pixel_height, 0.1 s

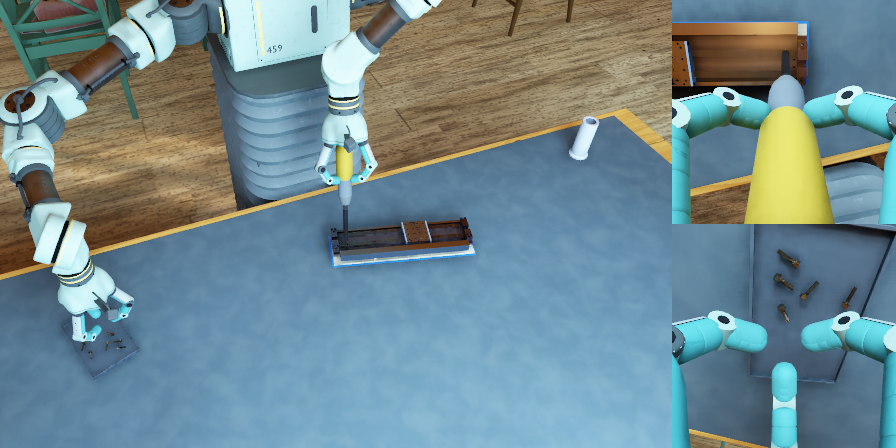R -450 947 620, 0 100 0, -95 0 -30, 26, tips 0 -21 132, 18 11 133, -18 11 132. L 19 813 877, 3 96 -29, -81 -15 -57, 24, tips 0 23 132, 17 -9 132, -16 -9 132. Base. Camera 986, 0 73 68, 100 0 0

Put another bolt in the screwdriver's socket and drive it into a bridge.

R102321040500500500501t500500501i500500500m500500500 L347178174500500500485t501485489i481513483m518509487 B500500500
